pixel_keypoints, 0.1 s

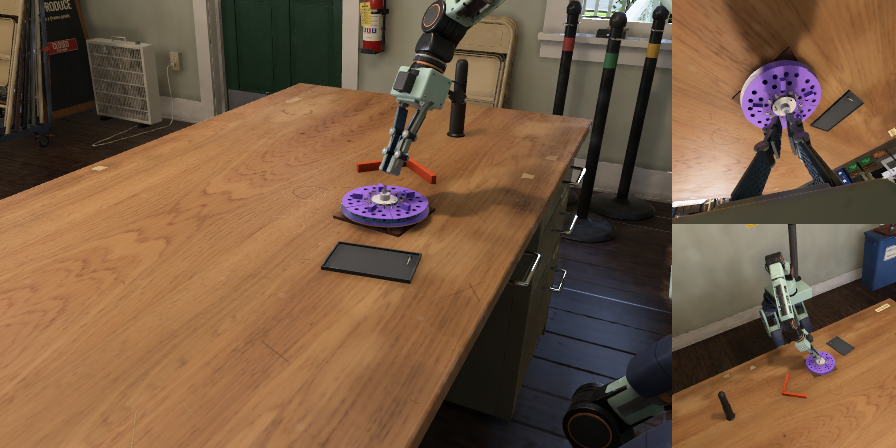R 107 -116 1221, -35 94 5, 54 24 -81, 11. Base. Camera 509, 1 -91 -42

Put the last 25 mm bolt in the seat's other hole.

R576310484553400484562402481 B500500500
